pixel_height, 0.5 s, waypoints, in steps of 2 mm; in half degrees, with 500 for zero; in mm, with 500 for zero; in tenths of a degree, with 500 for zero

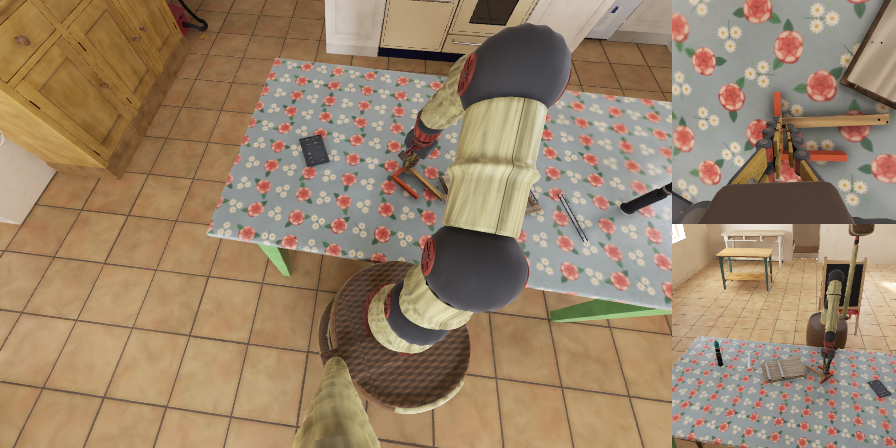R 280 804 608, 6 97 22, 67 12 -73, 6. Base. Camera 1632, 0 91 40, 100 0 0

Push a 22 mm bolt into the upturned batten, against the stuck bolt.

R409162412500500500494
